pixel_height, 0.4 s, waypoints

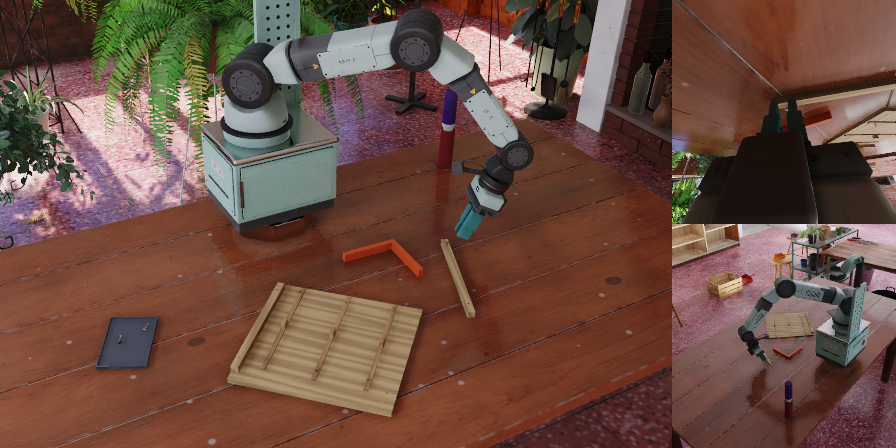R 307 1014 1576, -41 91 -5, 10 -1 -100, 13. Camera 1068, 1 54 84, 100 -2 0

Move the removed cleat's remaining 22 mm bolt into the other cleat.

R453238031501501500500
